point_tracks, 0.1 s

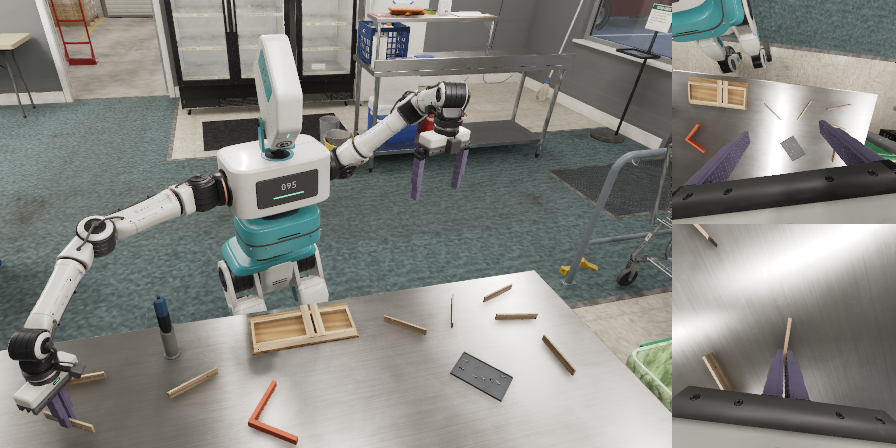R -640 467 1061, -3 84 55, -27 52 -81, 4. L 270 -94 1205, -3 83 55, 88 -25 42, 128. Base. Camera 1035, 3 -83 -55
0: (50.7, 386.7, 0.995)
1: (70.5, 414.3, 1.071)
2: (62.7, 423.2, 1.051)
10: (441.9, 147.3, 1.139)
11: (455.6, 182.7, 1.236)
12: (412.9, 194.3, 1.175)
base: (0.000, 0.000, 0.000)

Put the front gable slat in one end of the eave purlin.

0: (69.0, 376.6, 1.003)
1: (86.8, 405.4, 1.077)
2: (80.8, 412.5, 1.061)
10: (441.9, 147.2, 1.139)
11: (455.6, 182.7, 1.236)
12: (412.9, 194.3, 1.175)
